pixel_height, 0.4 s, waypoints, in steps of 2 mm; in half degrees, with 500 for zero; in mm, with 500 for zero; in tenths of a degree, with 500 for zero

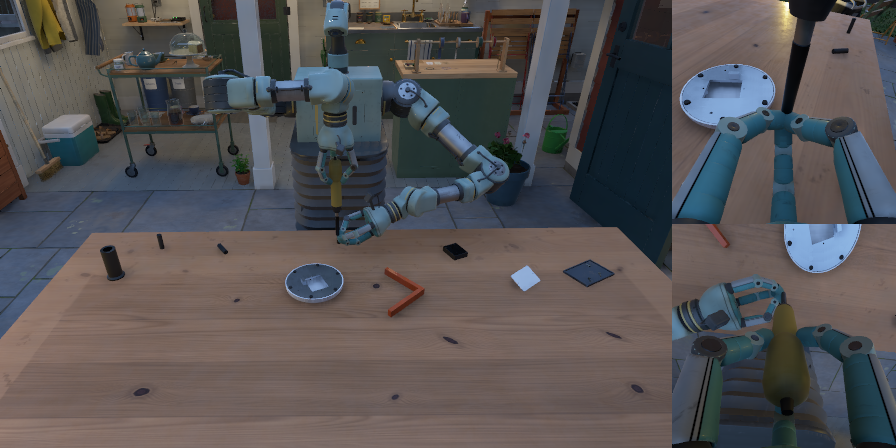R -7 521 1118, 0 100 1, -92 0 38, 24, tips 0 -19 145, 19 11 145, -17 10 145. L 6 709 1114, -90 33 -30, -43 -55 71, 0, tips 0 5 143, 5 0 143, -5 -4 143. Base. Camera 1545, -1 51 86, 100 1 0

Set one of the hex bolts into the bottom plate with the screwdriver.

R336177512500574500485t502529483i466477473m530483478 L340236419500500500532t500478484i470514472m529517471 B500500500
